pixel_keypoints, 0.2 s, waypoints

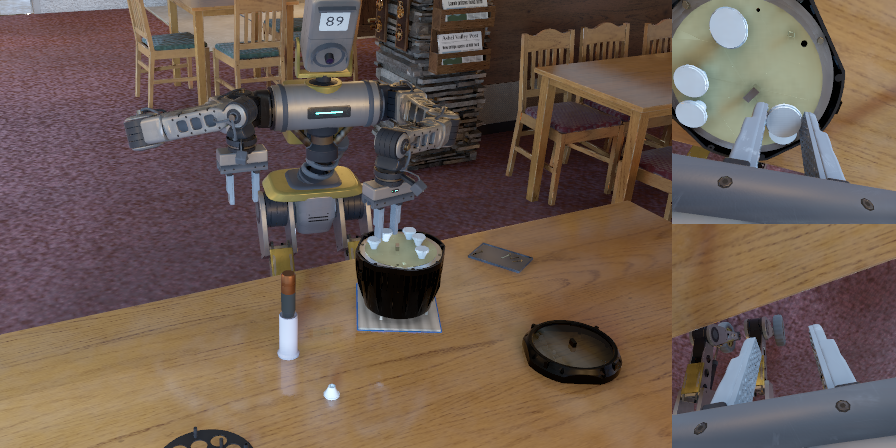R -218 -63 1834, -2 90 44, -94 12 -31, 46. L 113 14 1756, -3 90 44, -85 21 -48, 31. Base. Camera 991, 2 -90 -44

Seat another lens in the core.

R406388500 L550445502539520503554515500 B500500500
